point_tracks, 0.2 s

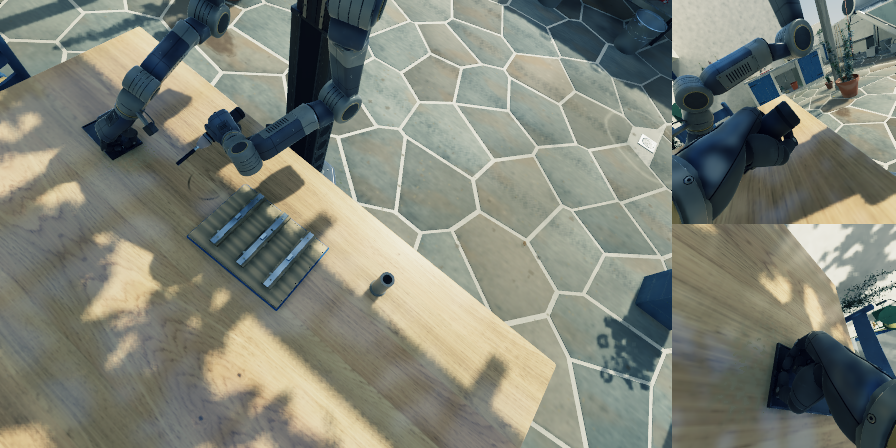R -621 -222 1004, -24 32 92, -83 41 -36, 0, tips 17 37 106, 18 57 107, 6 43 74, -10 40 66, -21 39 60. L -317 -286 1019, -23 -11 97, 54 81 22, 0, tips 36 -63 103, 20 -35 71, 6 -34 70, -9 -30 66, -21 -29 64. Base. Camera 907, 17 -42 -89
0: (107.4, 122.8, 0.894)
1: (126.1, 145.8, 1.008)
2: (118.9, 148.1, 1.001)
3: (0.017, 0.037, 0.106)
4: (0.018, 0.057, 0.107)
5: (0.006, 0.043, 0.074)
6: (-0.010, 0.040, 0.066)
7: (-0.021, 0.039, 0.060)
10: (224.5, 119.5, 0.902)
11: (229.9, 129.6, 1.021)
12: (225.8, 123.7, 1.016)
13: (0.036, -0.063, 0.103)
14: (0.020, -0.035, 0.071)
15: (0.006, -0.034, 0.070)
16: (-0.009, -0.030, 0.066)
17: (-0.021, -0.029, 0.064)
base: (0.000, 0.000, 0.000)

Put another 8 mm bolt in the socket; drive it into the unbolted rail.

0: (107.7, 122.8, 0.899)
1: (126.5, 145.4, 1.013)
2: (119.4, 147.7, 1.005)
3: (0.017, 0.039, 0.107)
4: (0.019, 0.053, 0.108)
10: (224.3, 119.1, 0.901)
11: (229.7, 129.5, 1.020)
12: (225.6, 123.6, 1.015)
13: (0.034, -0.066, 0.102)
14: (0.021, -0.043, 0.056)
15: (0.006, -0.043, 0.058)
16: (-0.010, -0.042, 0.057)
17: (-0.022, -0.041, 0.047)
